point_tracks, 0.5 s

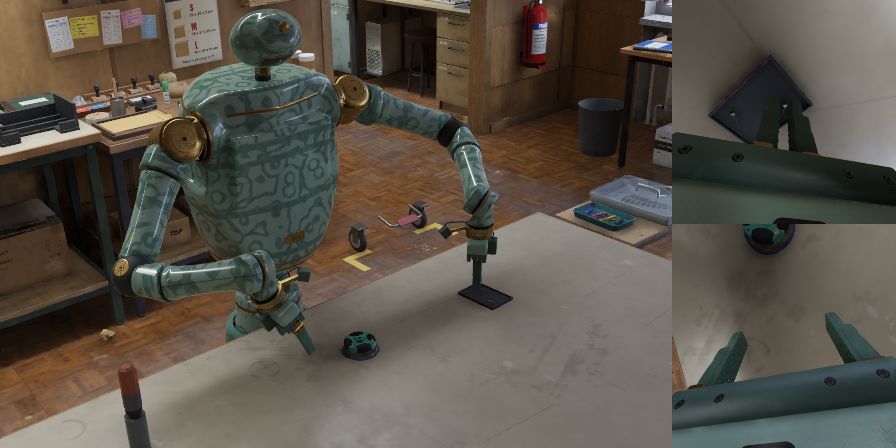R -85 241 1736, 37 70 61, 62 30 -73, 90. L 357 138 2081, 4 91 41, 24 -41 88, 11. Base. Camera 1797, -4 -91 -41
0: (271.1, 300.3, 1.664)
1: (280.1, 326.9, 1.776)
2: (310.4, 347.9, 1.696)
10: (477.9, 234.5, 2.032)
11: (476.7, 274.6, 2.095)
12: (475.6, 280.4, 2.067)
base: (0.000, 0.000, 0.000)

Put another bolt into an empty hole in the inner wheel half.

0: (271.0, 300.3, 1.664)
1: (280.1, 326.9, 1.776)
2: (310.3, 347.9, 1.696)
10: (477.9, 237.5, 2.034)
11: (476.8, 277.5, 2.098)
12: (475.7, 283.3, 2.070)
